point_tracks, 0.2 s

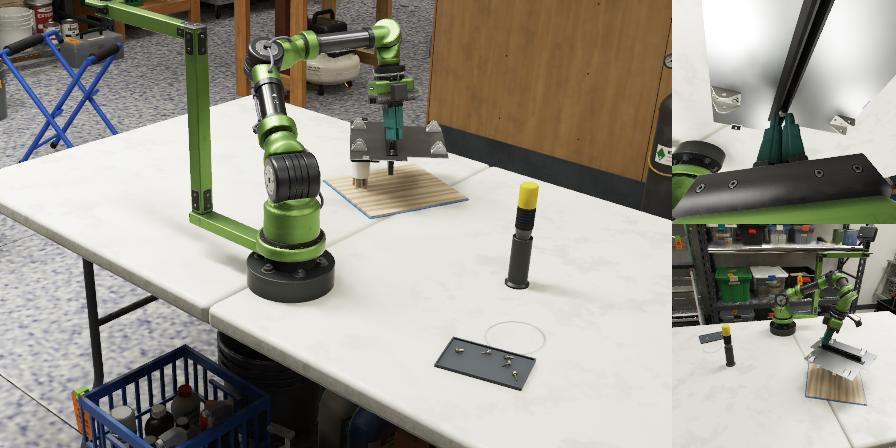R 131 -201 2044, 8 98 20, 89 -16 42, 6. Camera 1618, 3 -90 -43
0: (389.5, 79.7, 2.020)
1: (388.3, 134.3, 2.039)
2: (398.4, 132.8, 2.050)

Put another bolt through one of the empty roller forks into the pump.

0: (390.5, 71.0, 2.011)
1: (390.6, 125.7, 2.031)
2: (398.3, 124.6, 2.040)
